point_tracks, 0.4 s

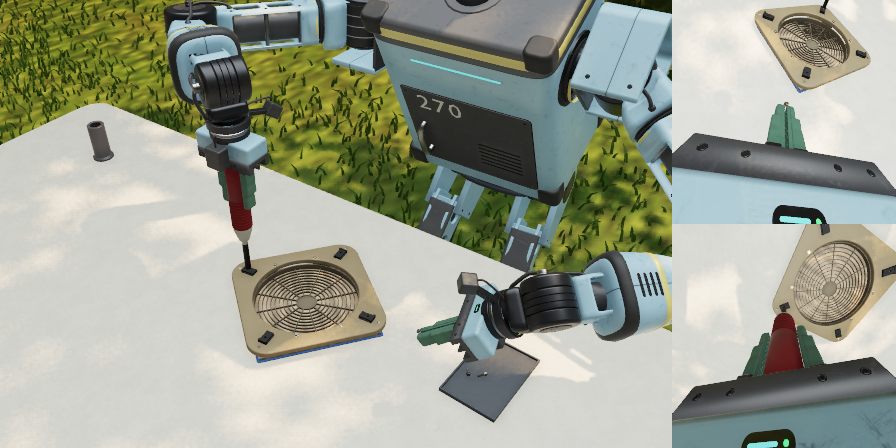R -162 -46 1126, 3 79 61, 81 34 -47, 36. L 142 173 1042, -71 32 63, 38 -58 72, 2. Base. Camera 837, -2 -80 -61
0: (229.2, 133.1, 1.052)
1: (225.8, 190.3, 1.139)
2: (250.5, 201.0, 1.113)
10: (493.1, 317.1, 0.967)
11: (428.6, 330.1, 1.050)
12: (424.6, 339.9, 1.035)
base: (0.000, 0.000, 0.000)

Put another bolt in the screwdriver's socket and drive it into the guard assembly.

0: (229.3, 135.5, 1.055)
1: (228.1, 193.4, 1.140)
2: (248.3, 202.2, 1.118)
10: (471.7, 340.8, 0.966)
11: (418.4, 317.9, 1.066)
12: (409.5, 324.1, 1.056)
